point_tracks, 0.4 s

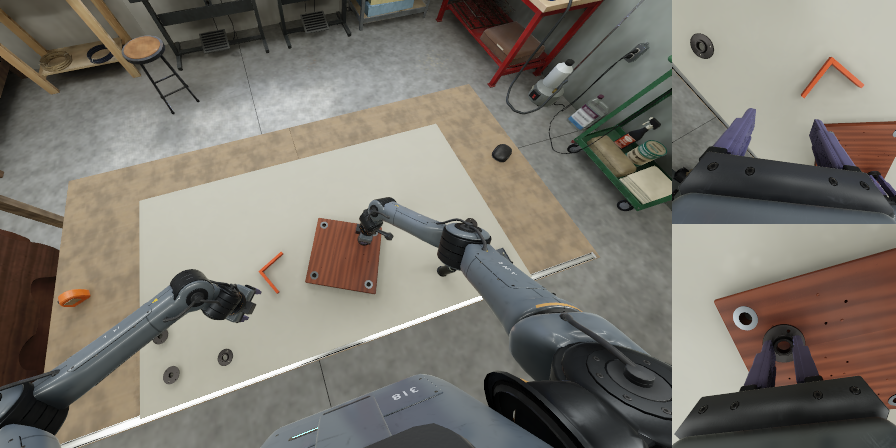R 128 63 1006, 0 36 93, -23 91 -35, 27. L -286 267 748, 0 36 93, 38 -86 34, 76. Base. Camera 1023, 0 -36 -93
0: (366.9, 228.1, 0.894)
1: (364.4, 232.3, 1.014)
2: (362.5, 242.0, 0.998)
10: (234.3, 301.8, 0.636)
11: (256.5, 289.1, 0.765)
12: (241.8, 317.5, 0.732)
base: (0.000, 0.000, 0.000)

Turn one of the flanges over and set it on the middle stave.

0: (366.2, 229.2, 0.908)
1: (363.7, 233.6, 1.027)
2: (362.0, 242.4, 1.012)
10: (234.2, 301.8, 0.636)
11: (256.4, 289.1, 0.764)
12: (241.9, 317.5, 0.732)
